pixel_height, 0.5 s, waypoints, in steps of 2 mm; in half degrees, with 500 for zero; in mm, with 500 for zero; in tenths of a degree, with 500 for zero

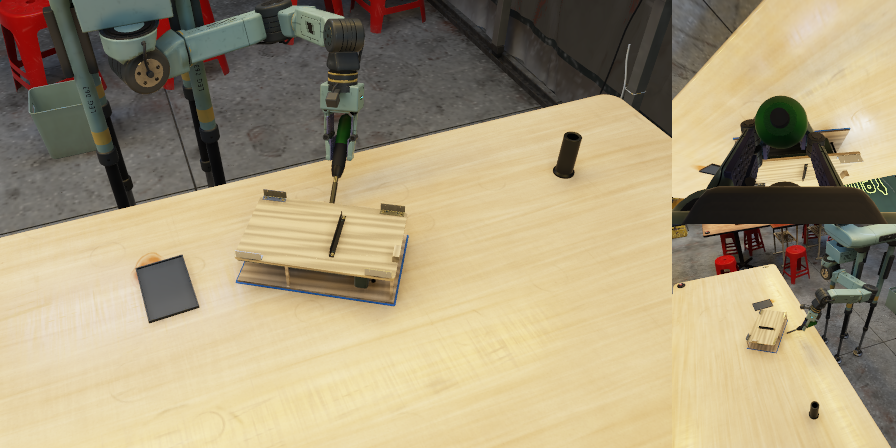R -13 863 1161, -5 93 -36, 96 -6 -28, 30. Base. Camera 1713, -2 68 73, 100 3 0

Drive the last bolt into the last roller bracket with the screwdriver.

R339155425500498503471 B500500500
